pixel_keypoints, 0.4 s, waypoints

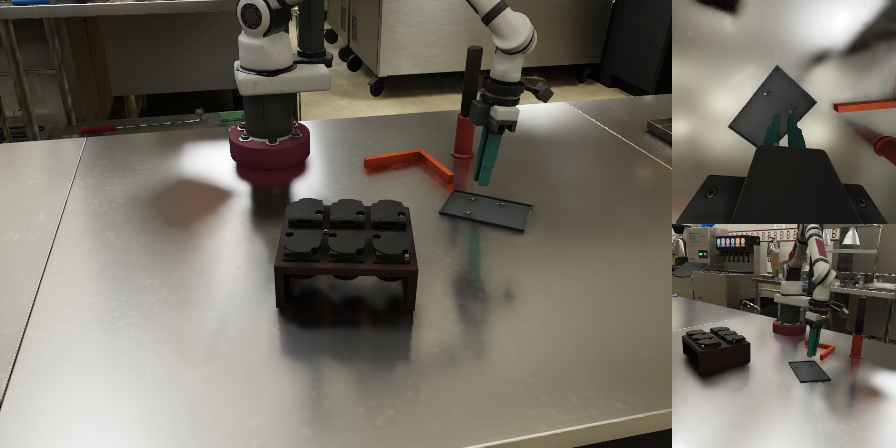R 258 -84 1077, -9 87 48, -19 -49 85, 10. Camera 531, 1 -86 -51

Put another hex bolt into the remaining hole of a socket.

R677335490660437492661425496
